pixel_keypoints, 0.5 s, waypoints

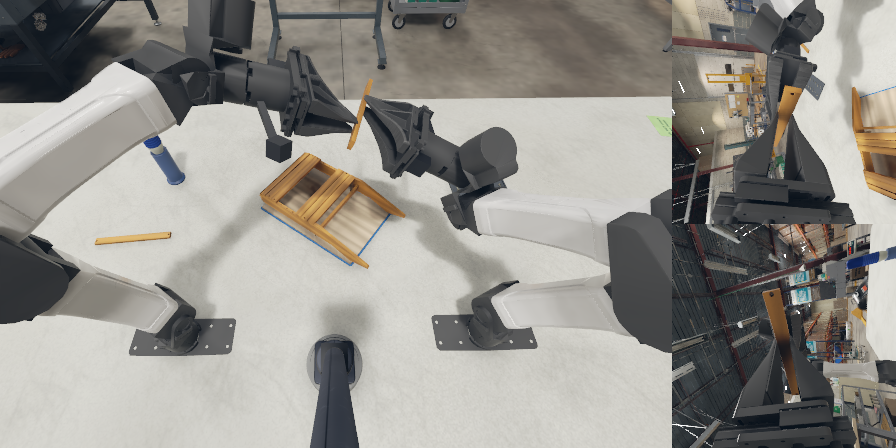R 52 -193 493, -91 -38 -17, -36 50 79, 15. L 17 -147 448, 91 3 41, -37 50 78, 15. Camera 1392, 0 -55 -84

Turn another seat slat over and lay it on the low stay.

R594369501538303491524339512 L429327500507359491514340509
